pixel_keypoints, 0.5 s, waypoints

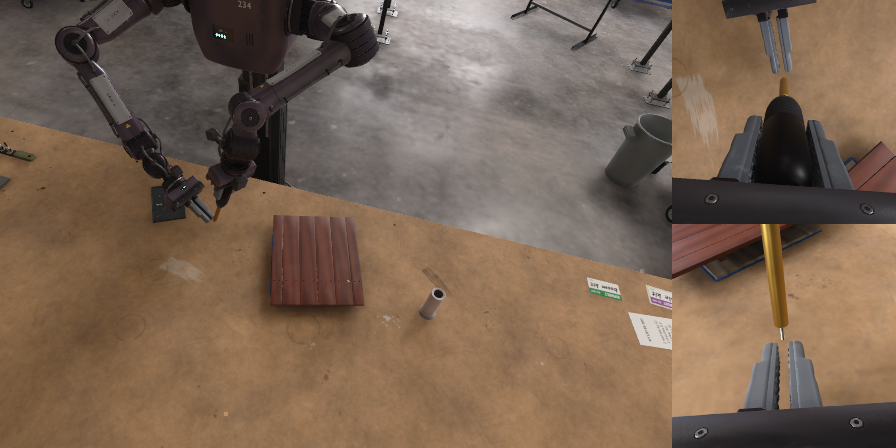R -382 -20 1242, 68 72 13, -53 61 -59, 7. L -294 -86 1098, -40 44 80, 70 -43 58, 33. Base. Camera 1038, 12 -63 -77

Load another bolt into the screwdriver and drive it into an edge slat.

R328415479356459513348469508 L423420479416456472412465489 B500500500
